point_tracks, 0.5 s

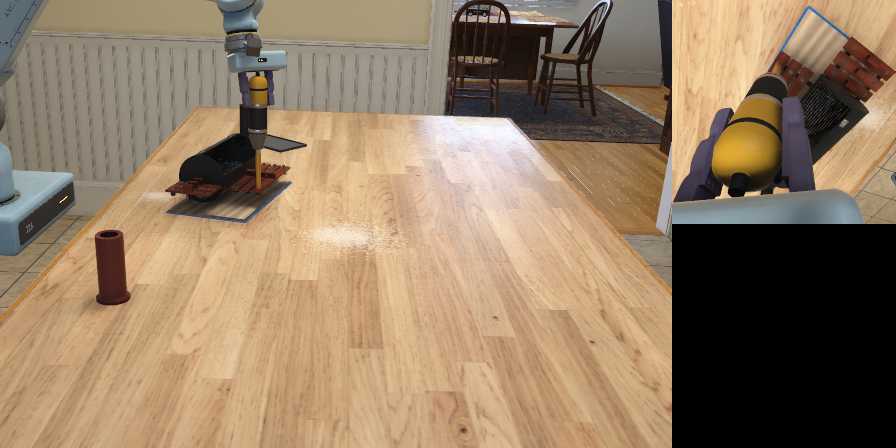R -161 -230 1432, 10 99 11, -87 14 -48, 36. Base. Camera 488, 3 -94 -34
0: (241.1, 33.6, 1.419)
1: (262.1, 98.3, 1.446)
2: (234.5, 100.2, 1.419)
base: (0.000, 0.000, 0.000)

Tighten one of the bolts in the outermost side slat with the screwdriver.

0: (241.7, 37.5, 1.421)
1: (253.7, 102.8, 1.439)
2: (243.7, 103.4, 1.429)
